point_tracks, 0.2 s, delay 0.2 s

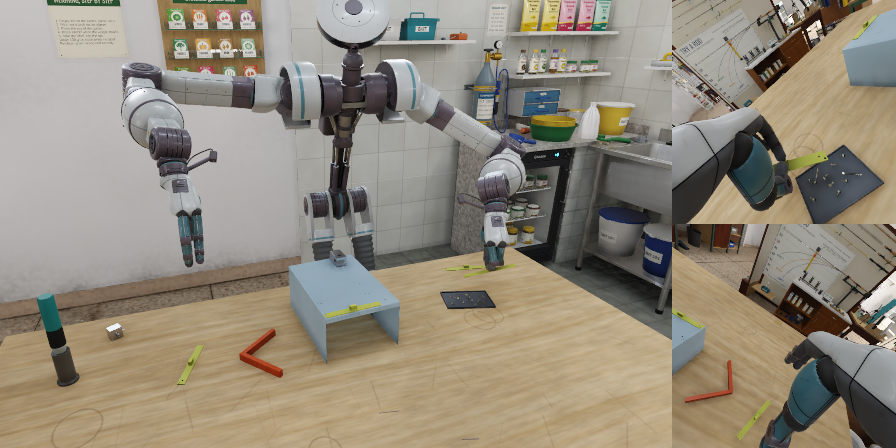R -340 51 1083, 1 93 37, 33 34 -88, 119, tips 21 -13 152, 30 130 154, 6 130 154. L 464 135 1367, 1 95 31, 5 -31 95, 0, tips 24 -47 133, 27 -70 135, 9 -56 78. Base. Camera 752, -1 -93 -37
0: (186.0, 196.5, 1.038)
1: (191.2, 233.7, 1.144)
2: (194.5, 256.1, 1.022)
3: (0.021, -0.013, 0.152)
4: (0.030, 0.130, 0.154)
5: (0.006, 0.130, 0.154)
10: (492.9, 230.0, 1.329)
11: (487.9, 266.3, 1.376)
12: (489.7, 269.0, 1.357)
13: (0.024, -0.047, 0.133)
14: (0.027, -0.070, 0.135)
15: (0.009, -0.056, 0.078)
base: (0.000, 0.000, 0.000)

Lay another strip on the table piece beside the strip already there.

0: (186.0, 197.1, 1.039)
1: (191.3, 234.2, 1.144)
2: (194.6, 256.7, 1.022)
5: (0.006, 0.130, 0.155)
10: (467.2, 226.9, 1.287)
11: (463.1, 264.6, 1.334)
12: (465.4, 267.3, 1.315)
13: (0.026, -0.054, 0.130)
14: (0.028, -0.064, 0.132)
